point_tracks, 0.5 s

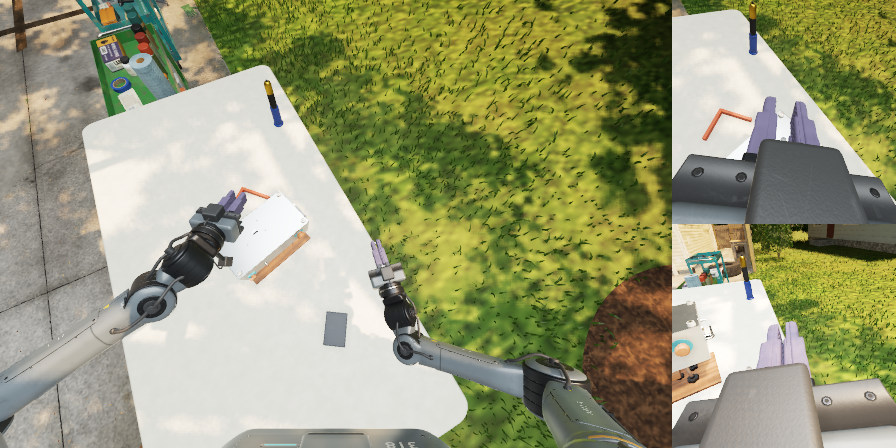R 121 64 773, -25 -89 38, 96 -28 -2, 6. L -247 -64 637, 17 -68 72, 98 17 -6, 18. Base. Head 0 69. Camera 1758, 0 -36 -93
0: (388.1, 282.9, 0.727)
1: (370.9, 245.2, 0.773)
2: (379.2, 242.8, 0.773)
10: (211.2, 231.1, 0.551)
11: (243.3, 198.6, 0.636)
12: (228.6, 196.0, 0.639)
base: (0.000, 0.000, 0.000)
head: (0.001, 1.200)

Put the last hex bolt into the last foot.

0: (388.4, 282.9, 0.727)
1: (372.1, 244.9, 0.773)
2: (378.5, 243.1, 0.773)
10: (211.6, 231.1, 0.552)
11: (243.5, 198.5, 0.636)
12: (228.9, 196.0, 0.639)
base: (-0.004, -0.056, 0.127)
head: (0.000, 1.200)
